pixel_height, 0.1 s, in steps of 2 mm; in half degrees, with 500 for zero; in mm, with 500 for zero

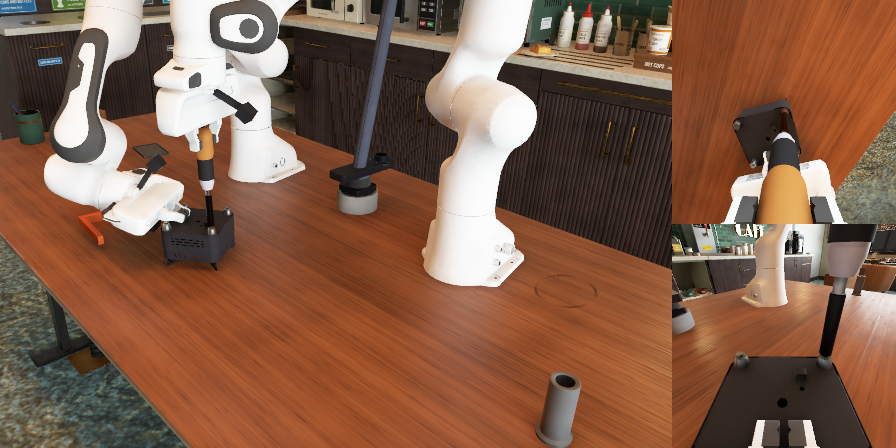R -309 514 1118, 95 25 -17, -17 0 -99, 5. L -237 337 1060, -3 100 2, -42 0 -91, 34. Camera 1368, 1 43 90, 100 -1 0

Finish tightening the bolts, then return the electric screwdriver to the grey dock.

R180215425501500501502 L203139516500500500494
